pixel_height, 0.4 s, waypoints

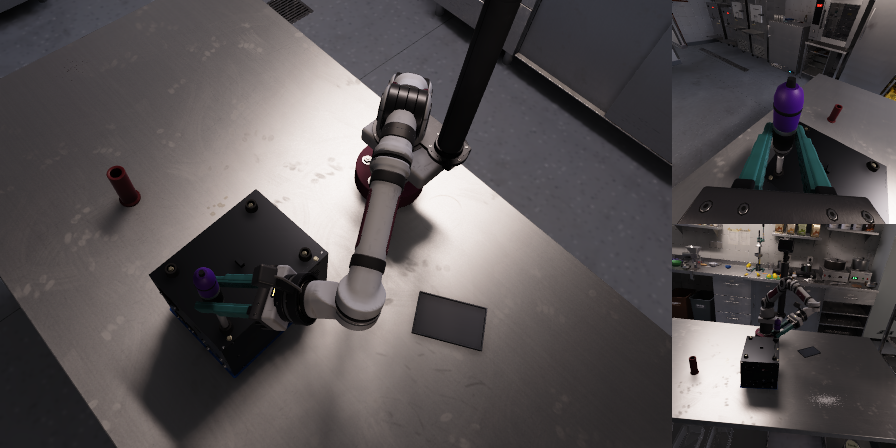R -155 741 286, -86 46 21, 23 0 97, 30. Camera 1078, 4 88 48, 100 -4 0

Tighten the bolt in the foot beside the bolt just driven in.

R209292338500500500470
